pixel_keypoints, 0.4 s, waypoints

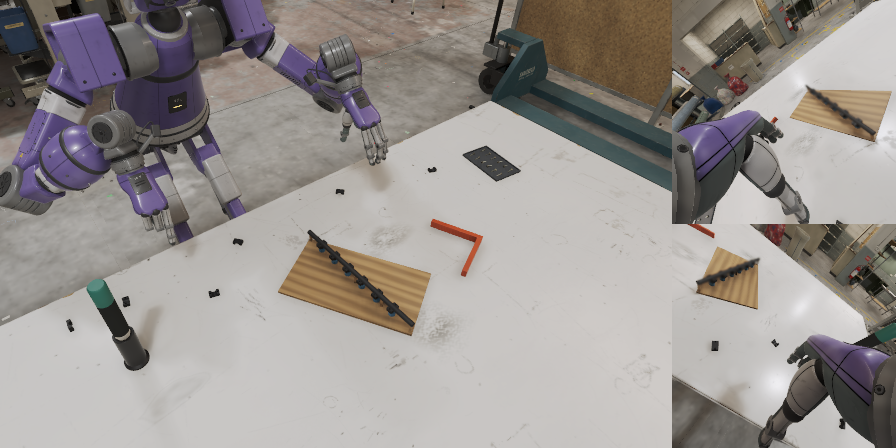R -388 -3 1031, -10 62 77, 59 66 -46, 72, tips 15 -12 123, 15 105 124, 6 44 79, -10 40 69. L 54 -183 1128, 0 72 69, -61 -55 57, 96, tips 15 12 123, 21 -106 124, 4 -106 125, -13 -107 122. Base. Camera 1596, 1 -72 -69

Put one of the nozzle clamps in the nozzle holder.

R315440500317477499334515502t500503501i500493501m500499496r500500497 B500500500
